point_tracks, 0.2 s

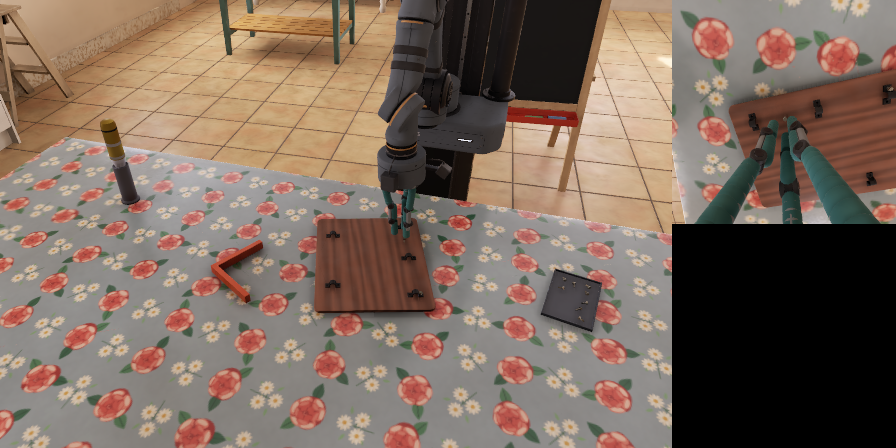R 151 10 1175, 8 80 60, 51 49 -71, 18. Base. Camera 766, -1 -80 -60
0: (400.7, 183.4, 1.103)
1: (396.0, 223.6, 1.188)
2: (405.8, 231.6, 1.161)
base: (0.000, 0.000, 0.000)

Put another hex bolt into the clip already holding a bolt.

0: (400.1, 188.4, 1.109)
1: (395.5, 228.0, 1.194)
2: (405.2, 236.1, 1.168)
